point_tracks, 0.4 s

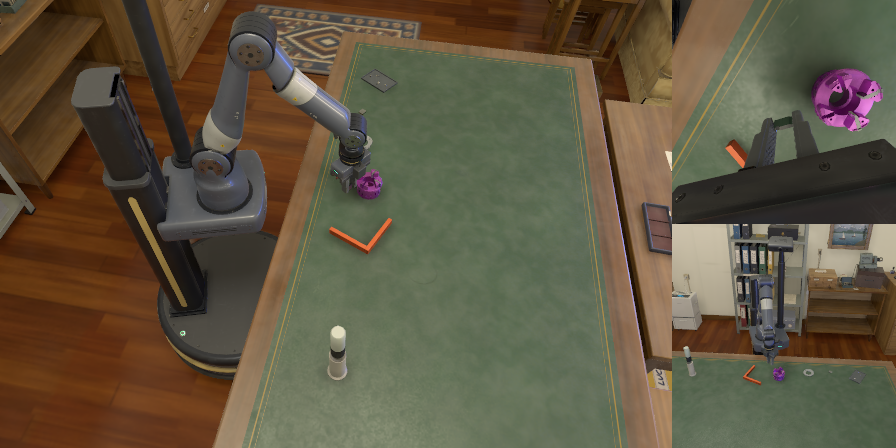R 38 -111 1480, -2 56 83, 73 -56 40, 22. Base. Camera 1205, 0 -59 -80
0: (350.2, 156.9, 1.381)
1: (342.9, 188.4, 1.472)
2: (353.3, 180.8, 1.488)
base: (0.000, 0.000, 0.000)

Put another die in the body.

0: (373.3, 149.6, 1.376)
1: (361.3, 176.3, 1.476)
2: (365.3, 172.2, 1.485)
